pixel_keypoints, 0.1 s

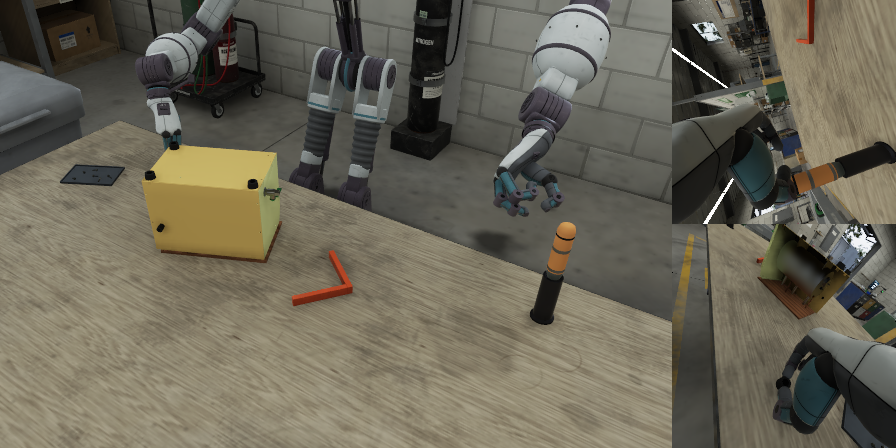R -465 -196 1697, 0 81 58, 25 56 -79, 7, tips 24 37 133, 28 73 135, 9 56 79. L 387 -23 1116, 27 83 -48, 96 -17 24, 16, tips 24 -33 133, 25 -84 135, 8 -54 93. Base. Camera 856, 0 -81 -58

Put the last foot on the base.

R334324480340380479342385483t501504498i501495498m500499501 L674408500709479501691484499i500500499m500500499 B500500500
